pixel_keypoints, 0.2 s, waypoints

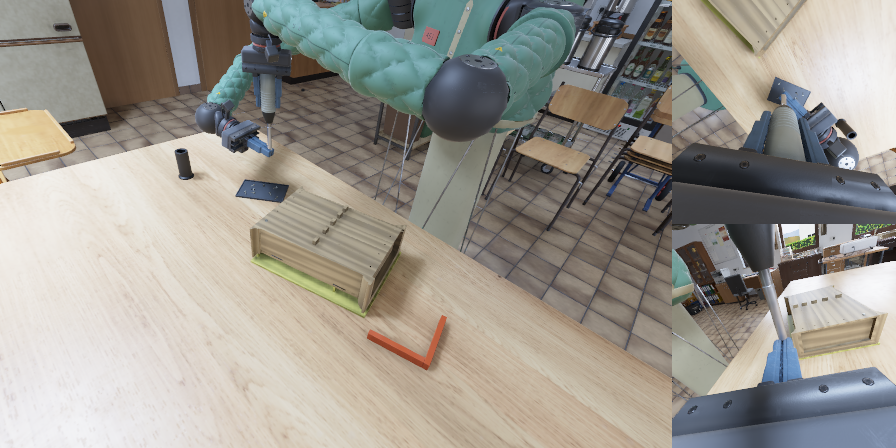R -190 -204 951, 84 51 -19, -47 52 -71, 2. L -171 -309 856, -10 77 64, -99 -4 -11, 37. Base. Camera 621, 9 -77 -63

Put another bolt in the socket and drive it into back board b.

R399362499433389496430392502 L431241505424315507441319500 B500500500
